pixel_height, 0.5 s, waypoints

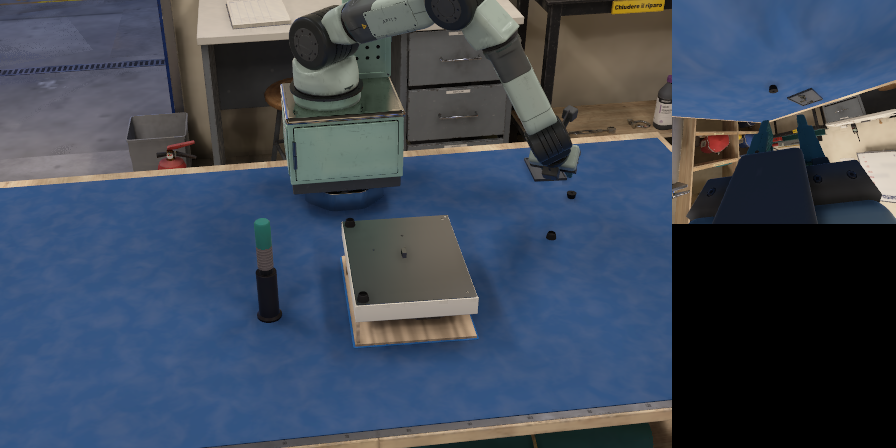R 460 909 1704, 31 66 68, -91 0 42, 36. Camera 1024, -1 52 85, 100 3 0

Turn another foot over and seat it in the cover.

R569180058516523491500
